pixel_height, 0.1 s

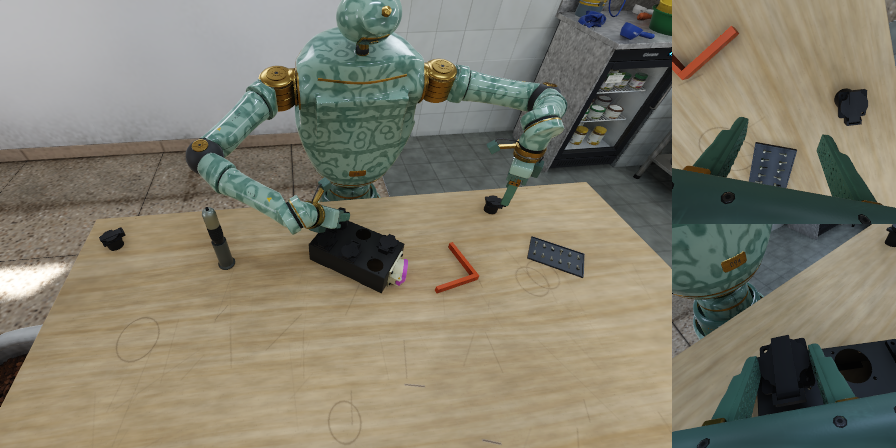R 8 685 697, 48 60 63, 85 -17 -49, 49. L 481 619 719, 0 100 0, 49 0 87, 71. Base. Camera 797, 0 72 69, 100 -1 0

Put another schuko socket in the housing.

R337214112503500504490 L508192178 B500500500
